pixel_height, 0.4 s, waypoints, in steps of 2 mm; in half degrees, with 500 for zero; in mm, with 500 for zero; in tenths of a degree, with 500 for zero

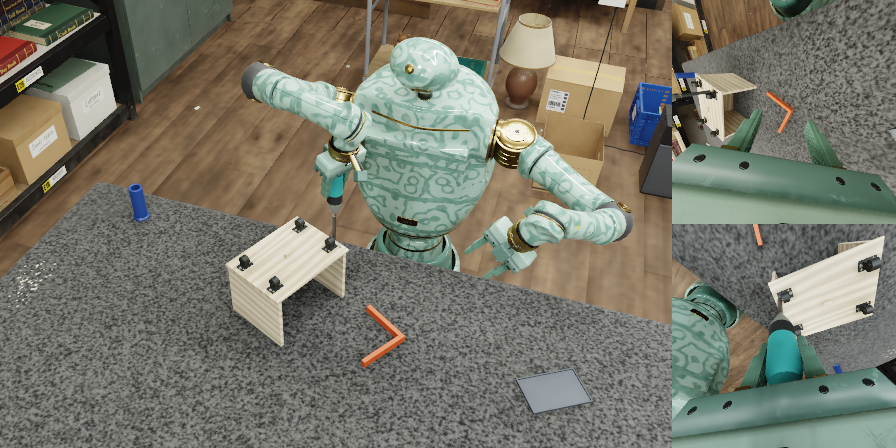R 9 982 1236, -16 97 18, -76 0 -65, 37. L 344 1070 1086, -49 82 28, 63 56 -55, 60. Base. Camera 2087, 1 66 75, 100 -2 0

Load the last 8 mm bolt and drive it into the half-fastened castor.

R332187553500500500463 L512257521461558491500 B500500500
